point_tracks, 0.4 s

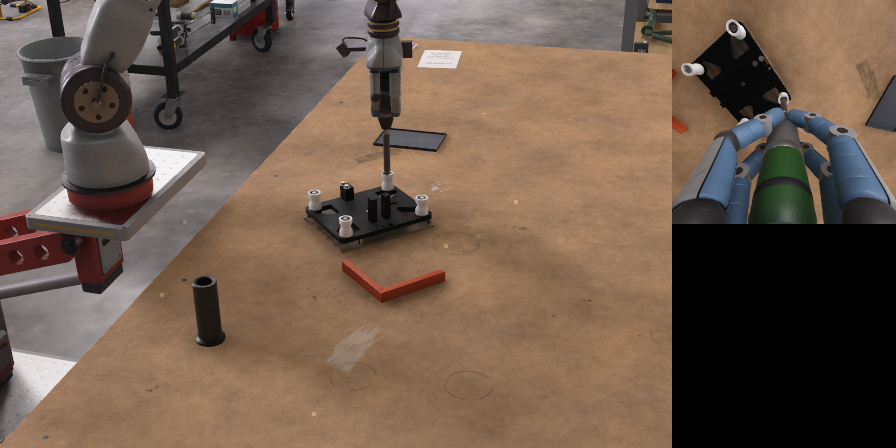R 98 -223 1991, 6 89 45, 8 -45 89, 2, tips 21 -7 144, 18 11 146, -18 6 145, -18 -6 145. Base. Camera 928, -4 -88 -46
0: (383.2, 48.2, 1.938)
1: (385.3, 110.1, 1.982)
2: (385.7, 106.2, 2.001)
3: (0.021, -0.007, 0.144)
4: (0.018, 0.011, 0.146)
5: (-0.018, 0.006, 0.145)
6: (-0.018, -0.006, 0.145)
base: (0.000, 0.000, 0.000)

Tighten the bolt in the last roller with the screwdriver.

0: (383.3, 49.2, 1.939)
1: (385.3, 110.9, 1.983)
2: (385.7, 107.3, 2.001)
3: (0.018, 0.014, 0.132)
4: (0.018, -0.023, 0.124)
5: (-0.018, -0.022, 0.125)
6: (-0.018, 0.026, 0.123)
